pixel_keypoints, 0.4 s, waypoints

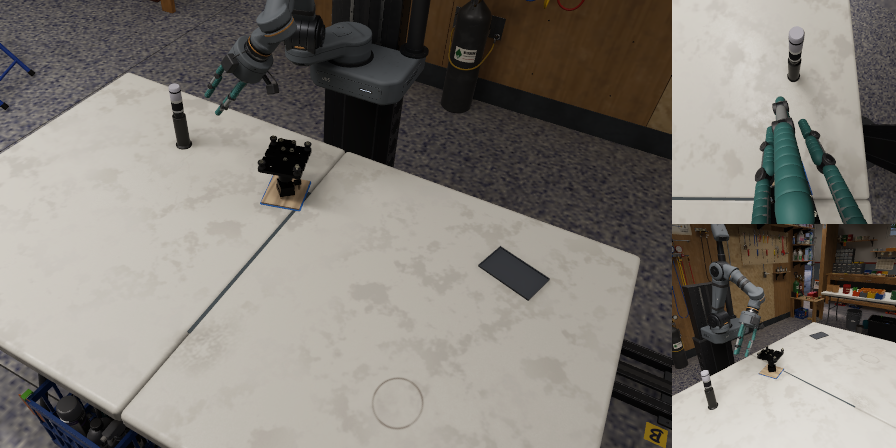R -306 -322 1532, -58 45 68, -13 -87 47, 48. Base. Camera 1098, 4 -71 -71

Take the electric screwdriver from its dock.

R344227531346299528345274538 B500500500
